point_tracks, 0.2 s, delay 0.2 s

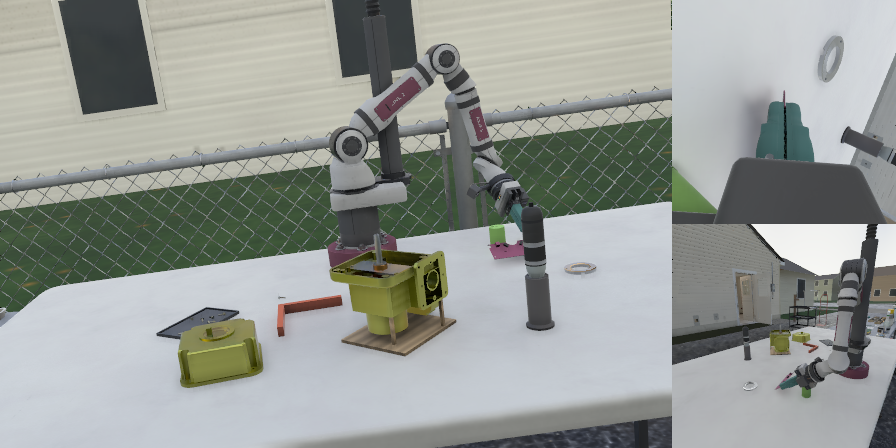R 443 27 1613, 27 73 -63, 9 -67 -74, 0. Camera 1258, -14 -96 -23
0: (507.6, 197.4, 1.688)
1: (528.8, 237.7, 1.620)
2: (531.4, 231.9, 1.605)

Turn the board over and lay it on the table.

0: (508.1, 201.0, 1.690)
1: (529.4, 241.3, 1.622)
2: (531.5, 235.6, 1.607)
